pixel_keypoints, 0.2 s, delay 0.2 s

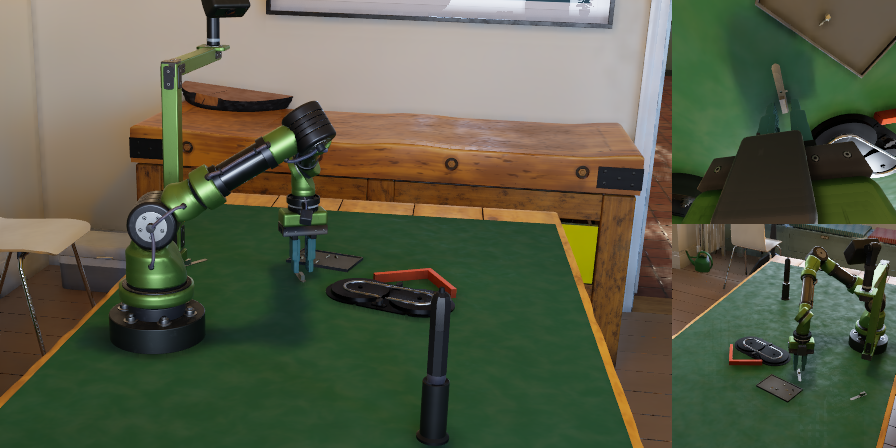R -72 88 2005, -3 96 29, 96 -6 28, 20. Camera 1449, 3 -96 -29

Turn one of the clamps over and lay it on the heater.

R465488502
